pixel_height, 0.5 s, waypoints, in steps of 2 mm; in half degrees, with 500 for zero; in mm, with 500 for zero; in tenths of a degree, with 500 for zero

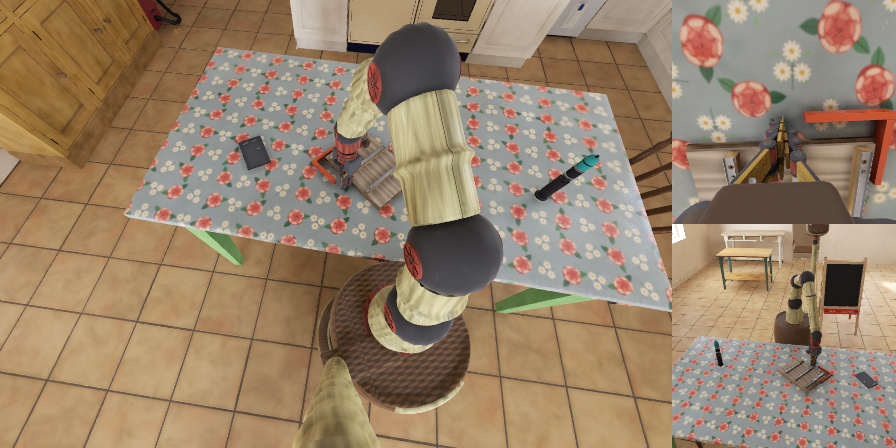R 37 841 542, 0 100 1, -67 -1 74, 0. Base. Camera 1622, 0 91 40, 100 0 0

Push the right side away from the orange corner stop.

R347180391500500500500 B500500500
